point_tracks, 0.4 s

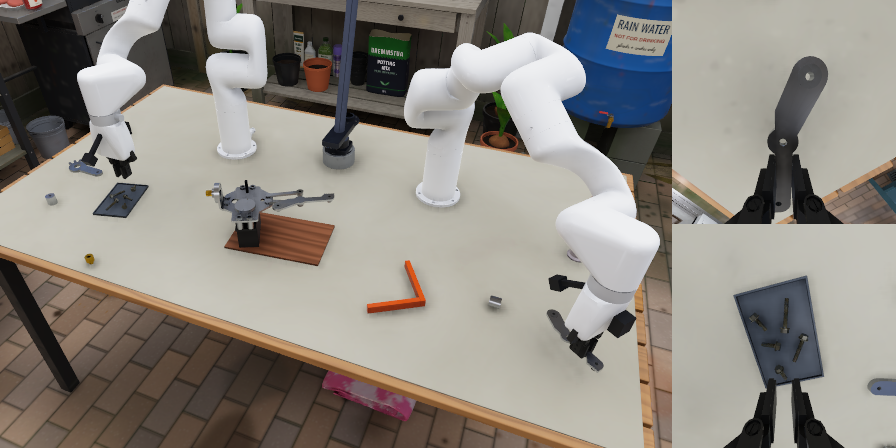R -593 -155 1431, 0 77 64, -93 -24 28, 15. L 480 229 999, 0 78 63, 87 -31 38, 14. Camera 881, 0 -77 -64
0: (109.0, 128.7, 1.354)
1: (126.2, 168.4, 1.426)
2: (115.9, 165.8, 1.436)
10: (603.3, 298.9, 0.924)
11: (589.2, 338.0, 1.006)
12: (577.0, 345.0, 0.993)

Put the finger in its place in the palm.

0: (109.0, 128.7, 1.354)
1: (126.2, 168.3, 1.426)
2: (115.8, 165.7, 1.436)
10: (601.7, 293.1, 0.920)
11: (585.1, 334.3, 0.999)
12: (578.1, 338.5, 0.991)
